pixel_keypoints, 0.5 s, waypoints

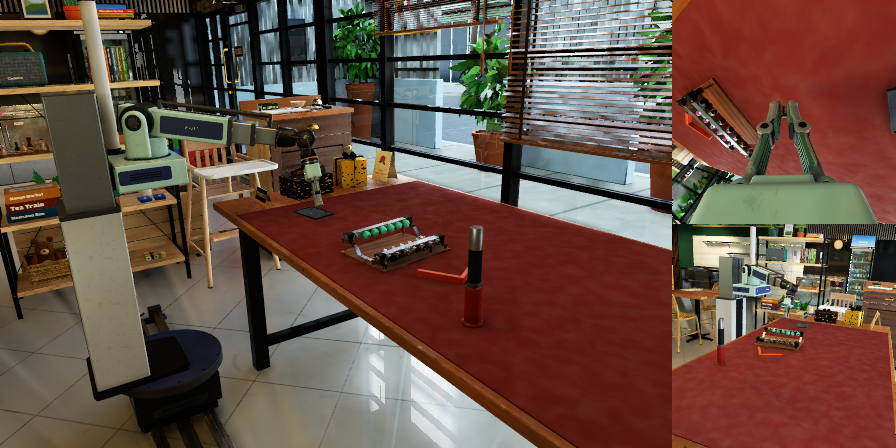R -62 -78 1817, 21 98 -3, -16 6 99, 8. Base. Camera 593, -4 -95 -31

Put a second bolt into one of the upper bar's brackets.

R471435410491480415492480410 B500500500
